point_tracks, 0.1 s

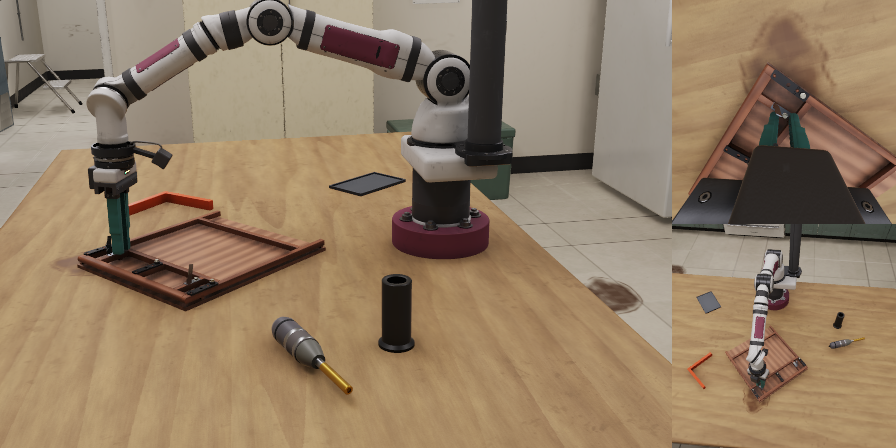R -361 35 1334, -1 95 32, 18 -31 93, 13. Camera 1254, -2 -95 -33
0: (114.7, 174.4, 1.296)
1: (115.8, 246.9, 1.318)
2: (124.4, 240.3, 1.349)

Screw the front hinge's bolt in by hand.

0: (114.6, 173.2, 1.297)
1: (118.4, 245.7, 1.319)
2: (121.8, 239.0, 1.351)
